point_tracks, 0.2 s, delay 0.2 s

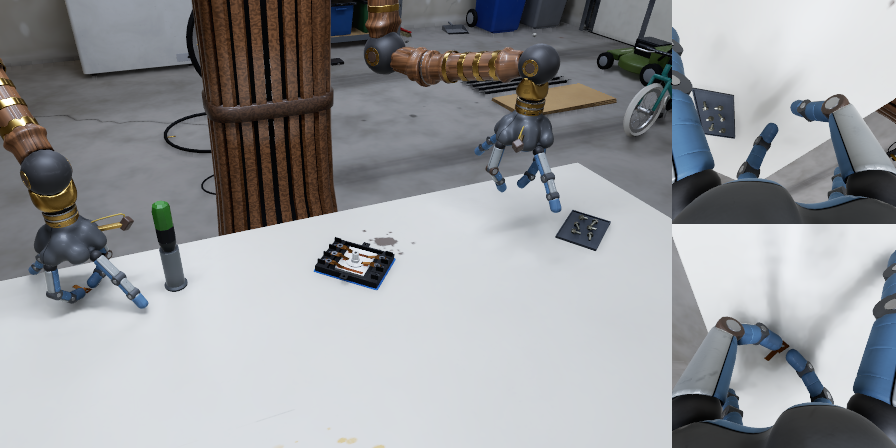R -523 141 1116, 0 83 56, -38 52 -77, 15, tips 0 -17 163, 146 0 158, 0 17 162, -142 0 161. L 419 -97 1260, -1 83 56, -93 19 -30, 34, tips 0 27 179, 146 0 157, 0 -26 179, -145 0 158. Base. Camera 745, 1 -83 -56
0: (70.5, 243.8, 1.049)
1: (92.3, 284.8, 1.130)
2: (80.0, 295.0, 1.103)
3: (0.000, -0.017, 0.163)
4: (0.146, 0.000, 0.158)
5: (0.000, 0.017, 0.162)
6: (-0.142, 0.000, 0.161)
10: (521.9, 135.3, 1.193)
11: (502.0, 183.9, 1.252)
12: (520.9, 180.1, 1.268)
13: (0.000, 0.027, 0.179)
14: (0.146, 0.000, 0.157)
15: (0.000, -0.026, 0.179)
16: (-0.145, 0.000, 0.158)
base: (0.000, 0.000, 0.000)

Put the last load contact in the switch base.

0: (71.1, 245.3, 1.052)
1: (92.6, 286.2, 1.132)
2: (80.5, 296.4, 1.105)
3: (0.000, -0.018, 0.162)
5: (0.000, 0.018, 0.163)
6: (-0.146, 0.000, 0.157)
10: (521.8, 135.1, 1.194)
11: (501.9, 183.6, 1.252)
12: (520.8, 179.9, 1.268)
13: (0.000, 0.026, 0.179)
16: (-0.146, 0.000, 0.158)
